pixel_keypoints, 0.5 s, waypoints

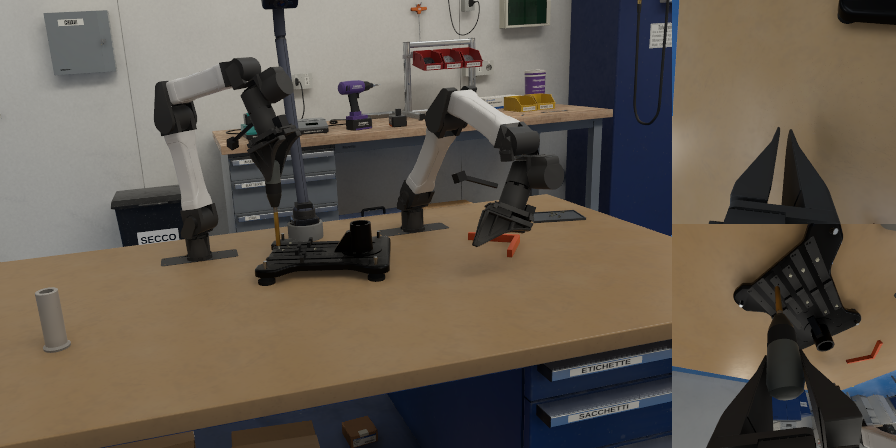R -149 -115 1465, 40 91 4, 50 -25 83, 37. L 305 37 1348, -36 93 -12, -1 12 99, 11. Camera 1251, -6 -96 -26

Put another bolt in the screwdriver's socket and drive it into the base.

R415357501431429503442423498 L709442557701519559709518561
